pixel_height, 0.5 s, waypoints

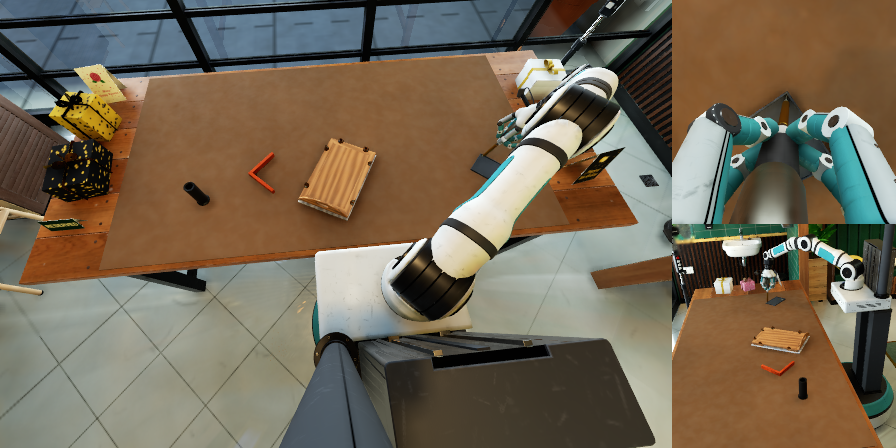R 617 715 629, -16 98 11, 79 20 -58, 20, tips 0 -22 143, 17 -6 141, 9 12 140, -10 13 142, -19 -7 143. Base. Camera 836, 0 93 38, 100 0 0

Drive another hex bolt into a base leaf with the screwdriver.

R510153101549506530485t499520488i477506484m488483486r510483488l525505483 B500500500
